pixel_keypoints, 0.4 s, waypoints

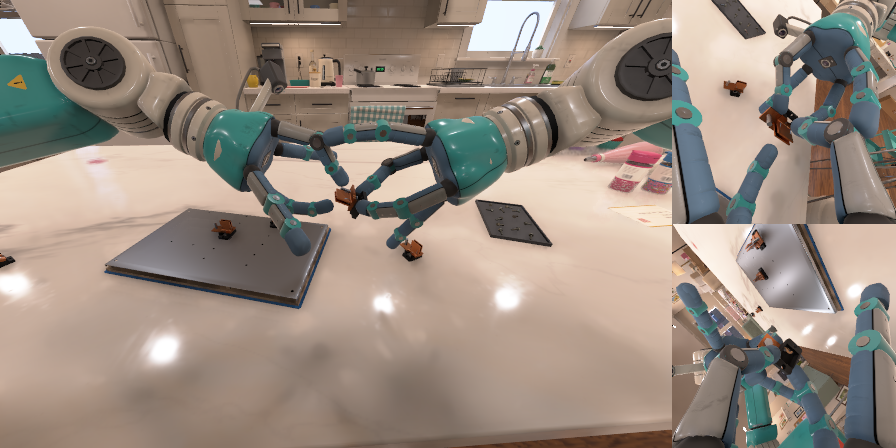R 34 -29 249, -88 35 33, -2 67 -74, 13, tips 0 -14 123, 83 0 119, 0 13 123, -75 0 122. L -6 -36 249, 89 41 19, 44 -69 -58, 22, tips 0 18 123, 96 0 109, 0 -18 123, -96 0 109. Base. Camera 256, 0 -83 -56

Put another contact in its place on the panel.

R646386505528452485530468525t500515491i503500498m500478486r500500500 L394375504509427499490475509t500500500i500500500m500500500r500500500 B500500500
